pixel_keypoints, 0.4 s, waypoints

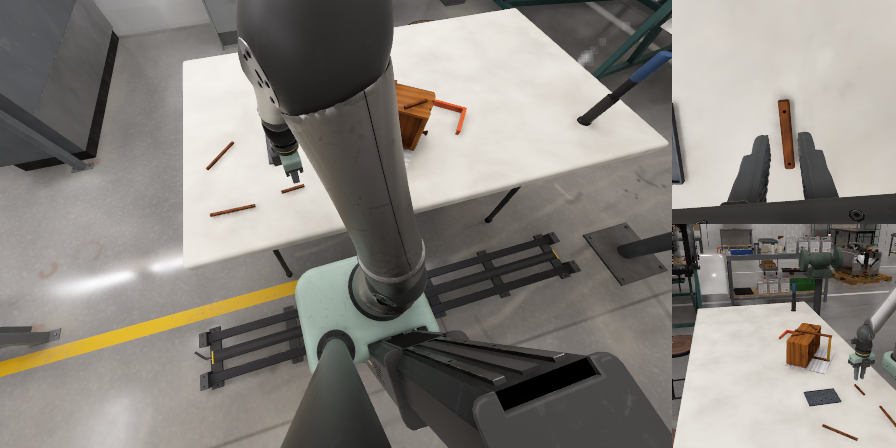R -126 -147 679, 0 41 91, 34 86 -38, 22. Base. Camera 629, 0 -40 -91

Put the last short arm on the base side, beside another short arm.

R447406561453434551457450552 B500500500
